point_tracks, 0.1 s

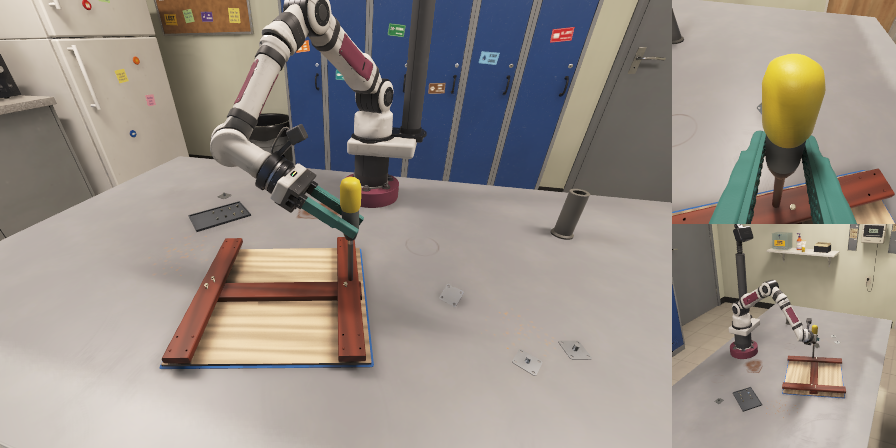R 29 0 527, 84 54 4, -29 51 -81, 29. Camera 434, -2 -85 -52
0: (292.0, 184.5, 0.522)
1: (355.5, 216.1, 0.547)
2: (348.3, 231.0, 0.507)

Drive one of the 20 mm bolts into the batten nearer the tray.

0: (292.0, 182.1, 0.520)
1: (353.5, 218.3, 0.533)
2: (350.6, 224.3, 0.517)
